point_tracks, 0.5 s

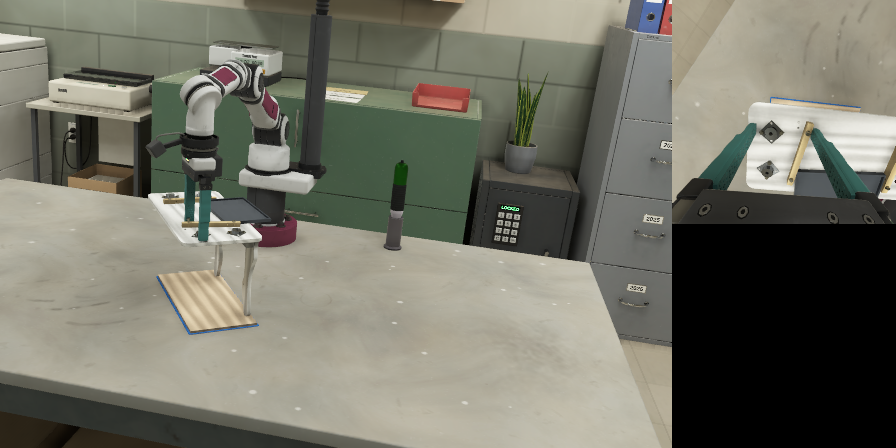R -261 4 1374, -10 94 33, -45 -33 83, 80. Camera 669, 9 -94 -32
0: (197.5, 162.8, 1.335)
1: (203.1, 234.1, 1.333)
2: (187.7, 216.2, 1.416)

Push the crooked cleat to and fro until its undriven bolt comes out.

0: (197.4, 162.5, 1.335)
1: (202.7, 233.4, 1.335)
2: (188.1, 216.5, 1.414)
